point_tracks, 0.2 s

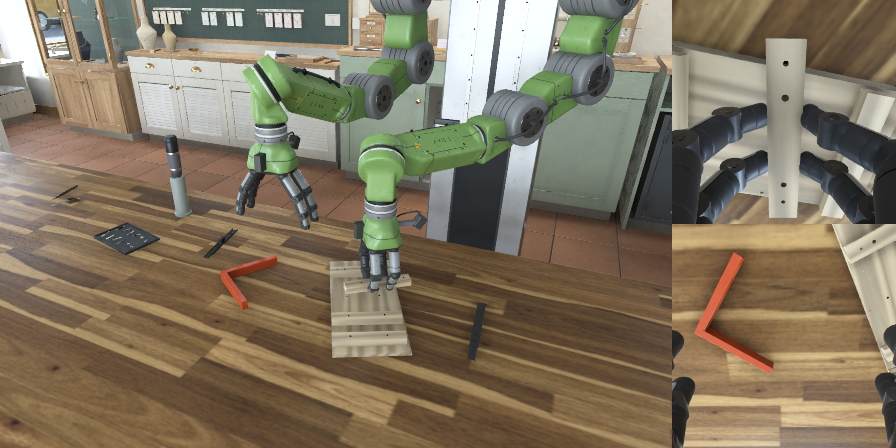R -118 -24 956, 1 89 46, 91 19 -38, 126, tips 18 -74 147, 18 74 147, -18 74 147, -18 -74 147. L 84 112 952, 2 89 46, 20 45 -87, 16, tips 18 16 146, 18 -16 145, -18 -16 146, -18 16 145. Base. Camera 589, -1 -89 -46
0: (271.8, 153.6, 0.901)
1: (245.1, 204.7, 0.983)
2: (308.2, 218.0, 0.928)
3: (0.018, -0.074, 0.147)
4: (0.018, 0.074, 0.147)
5: (-0.018, 0.074, 0.147)
6: (-0.018, -0.074, 0.147)
10: (379.0, 226.1, 0.897)
11: (379.9, 284.7, 0.937)
12: (374.9, 274.7, 0.968)
13: (0.018, 0.016, 0.146)
14: (0.018, -0.016, 0.145)
15: (-0.018, -0.016, 0.146)
16: (-0.018, 0.016, 0.145)
base: (0.000, 0.000, 0.000)

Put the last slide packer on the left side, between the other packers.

0: (271.6, 153.7, 0.901)
1: (245.0, 204.8, 0.984)
2: (308.2, 218.0, 0.928)
10: (364.7, 227.9, 0.913)
11: (364.2, 283.7, 0.958)
12: (363.1, 277.7, 0.977)
13: (0.018, 0.000, 0.139)
14: (0.018, 0.008, 0.135)
15: (-0.018, 0.009, 0.134)
16: (-0.018, -0.007, 0.135)
